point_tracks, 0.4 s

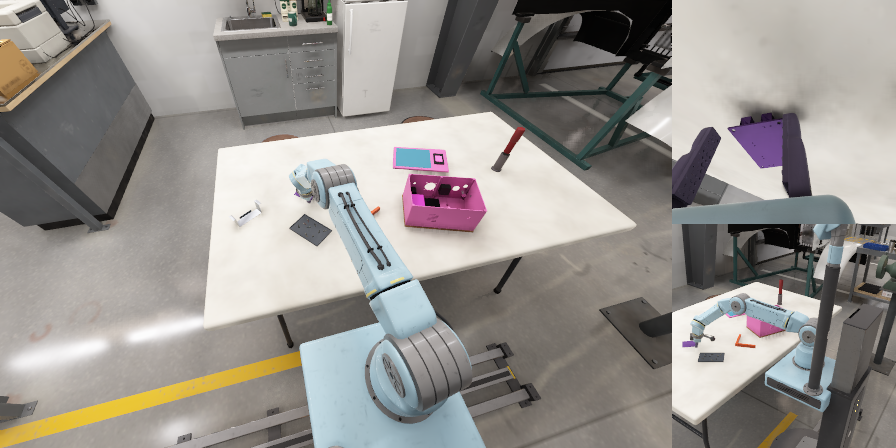R -118 -106 1096, 2 33 95, -44 85 -28, 60. Base. Camera 1564, 0 -63 -78
0: (304.6, 186.2, 0.983)
1: (312.5, 191.5, 1.107)
2: (304.0, 206.5, 1.085)
base: (0.000, 0.000, 0.000)

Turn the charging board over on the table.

0: (304.7, 186.8, 0.986)
1: (312.6, 192.0, 1.111)
2: (304.1, 207.0, 1.088)
